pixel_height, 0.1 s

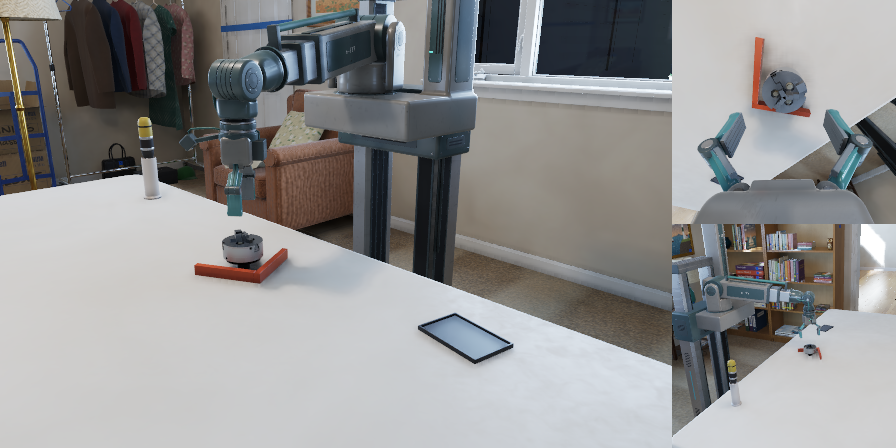R -173 286 972, 0 100 0, 6 0 100, 96. Base. Camera 405, 0 31 95, 100 0 0

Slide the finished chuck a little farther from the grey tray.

R240187157500500500500 B500500500
